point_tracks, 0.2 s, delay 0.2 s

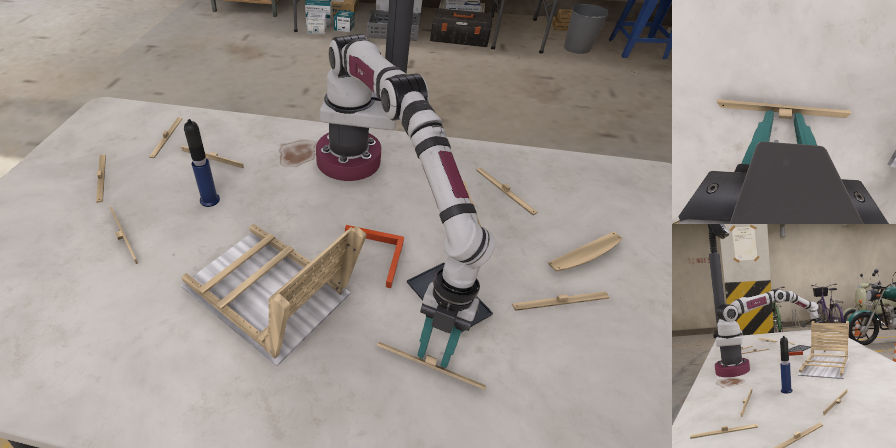R 171 228 827, -9 82 56, -90 -31 30, 30. Camera 765, -1 -71 -70
0: (448.8, 303.8, 0.759)
1: (447.1, 359.5, 0.819)
2: (419.3, 348.2, 0.834)

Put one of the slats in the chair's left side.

0: (446.2, 310.3, 0.751)
1: (444.7, 366.2, 0.810)
2: (416.7, 354.6, 0.826)
